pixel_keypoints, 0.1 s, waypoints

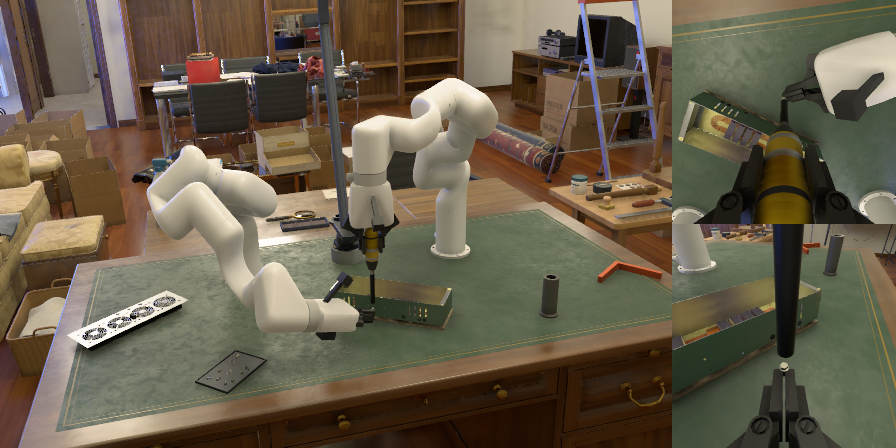R 69 225 1594, 84 8 54, 50 29 -82, 2. L 84 43 1535, 4 93 36, -99 8 -10, 33. Camera 856, -5 -93 -36

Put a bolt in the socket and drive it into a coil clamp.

R486634500526634498529637502 L533456501530528502538527500
